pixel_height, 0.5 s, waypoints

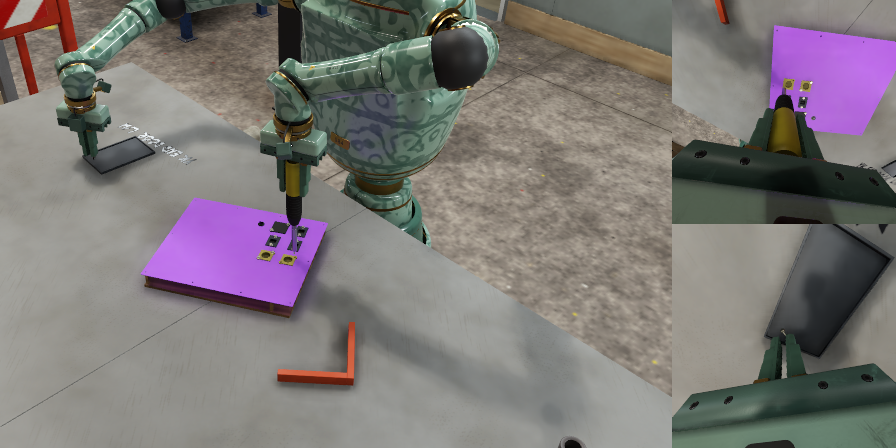R -559 941 1430, -2 100 0, 98 2 -18, 8. L -47 762 1058, 1 100 0, -93 1 36, 30. Base. Camera 972, 3 63 78, 100 -4 0

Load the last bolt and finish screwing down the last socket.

R092149029502498514501 L293185212500500500490 B500500500
